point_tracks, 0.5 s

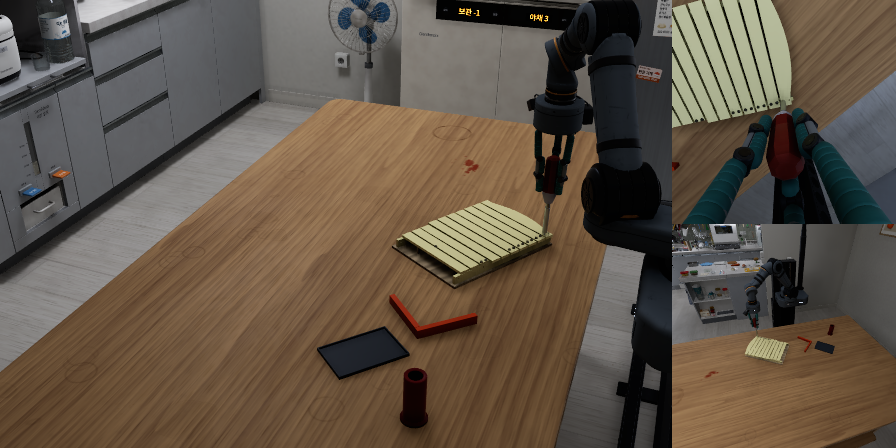R 474 -87 1738, 3 86 50, 43 -47 78, 32. Base. Camera 945, -2 -87 -49
0: (555.2, 133.4, 1.678)
1: (546.8, 188.6, 1.717)
2: (551.9, 178.5, 1.758)
base: (0.000, 0.000, 0.000)

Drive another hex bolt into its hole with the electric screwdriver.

0: (555.7, 132.5, 1.676)
1: (548.0, 186.5, 1.720)
2: (551.8, 178.8, 1.751)
